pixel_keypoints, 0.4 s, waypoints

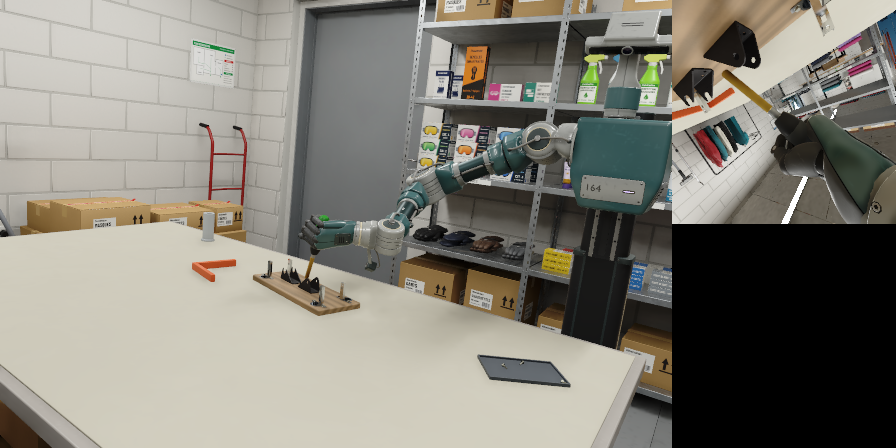R -85 0 1304, -75 -44 49, -65 39 -65, 0, tips 35 65 102, 20 39 67, 6 37 67, -10 33 62, -22 32 60. Base. Camera 420, 9 -98 -18

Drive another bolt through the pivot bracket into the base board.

R509500491473468488466475483t499500500i501507490m499507493r499508493l499510488 B500501500
